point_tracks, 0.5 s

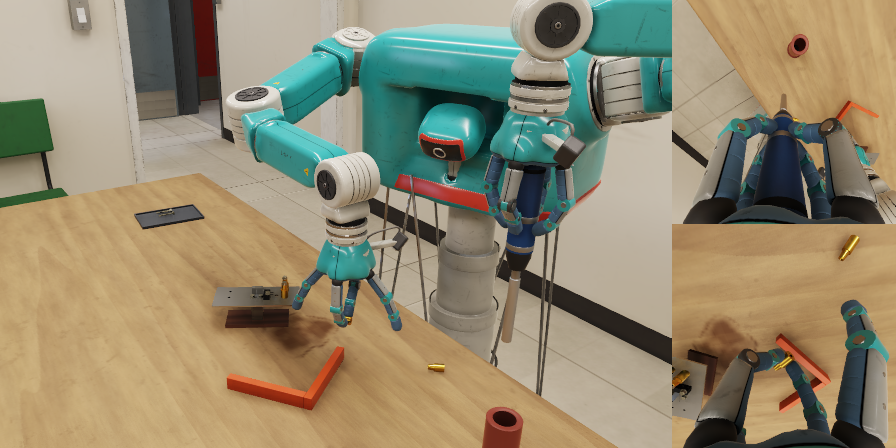R 15 136 907, 0 92 39, -37 36 -86, 7, tips 0 -9 123, 78 0 120, 0 12 123, -80 0 120. L 209 -2 680, -1 92 38, -65 29 -70, 22, tips 0 15 120, 18 0 121, 0 -20 122, -17 0 122. Base. Camera 1315, 1 -92 -38
0: (345.5, 241.3, 0.860)
1: (347.9, 309.6, 0.918)
2: (341.6, 318.5, 0.895)
3: (0.000, -0.009, 0.123)
4: (0.078, 0.000, 0.120)
5: (0.000, 0.012, 0.123)
6: (-0.080, 0.000, 0.120)
10: (535.3, 115.3, 0.633)
11: (512.5, 226.6, 0.665)
12: (528.9, 216.0, 0.694)
13: (0.000, 0.015, 0.120)
14: (0.018, 0.000, 0.121)
15: (0.000, -0.020, 0.122)
16: (-0.017, 0.000, 0.122)
base: (0.000, 0.000, 0.000)

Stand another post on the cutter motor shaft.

0: (348.4, 264.8, 0.866)
1: (349.8, 332.7, 0.921)
2: (345.4, 339.6, 0.903)
3: (0.000, -0.003, 0.120)
5: (0.000, 0.002, 0.119)
6: (-0.079, 0.000, 0.120)
10: (535.2, 114.3, 0.633)
11: (515.4, 223.7, 0.670)
12: (526.0, 216.8, 0.689)
13: (0.000, -0.010, 0.100)
14: (-0.019, 0.001, 0.091)
15: (0.001, 0.020, 0.089)
16: (0.021, 0.001, 0.091)
base: (0.000, 0.000, 0.001)
